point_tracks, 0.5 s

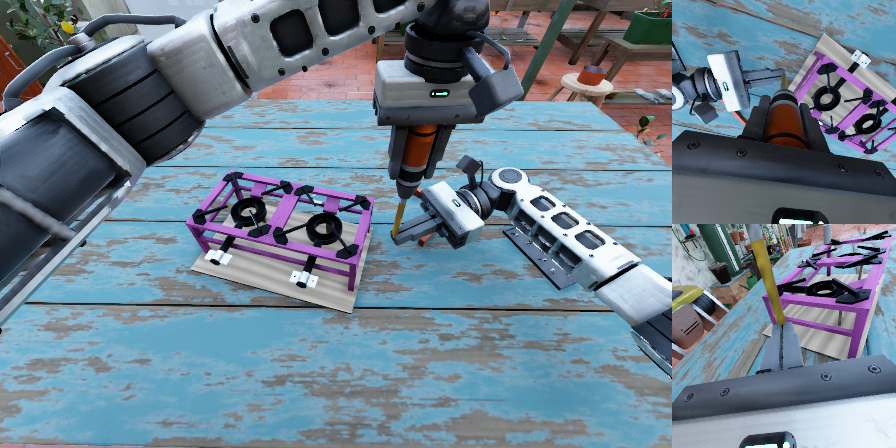R 110 21 471, -92 40 -6, -35 -71 61, 2. L 99 -74 356, 1 65 76, -100 3 -2, 34. Base. Head 0 50. Camera 466, 0 -64 -77
0: (460.0, 207.7, 0.478)
1: (401.5, 239.6, 0.465)
2: (395.4, 230.4, 0.478)
10: (435.5, 67.2, 0.264)
11: (389.6, 167.2, 0.355)
12: (430.9, 166.1, 0.356)
base: (0.000, 0.000, 0.000)
head: (-0.001, 0.871)

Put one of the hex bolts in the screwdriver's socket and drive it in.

0: (459.9, 208.0, 0.479)
1: (404.4, 244.3, 0.460)
2: (392.7, 226.8, 0.485)
10: (436.1, 66.4, 0.264)
11: (393.7, 166.7, 0.355)
12: (427.5, 165.8, 0.356)
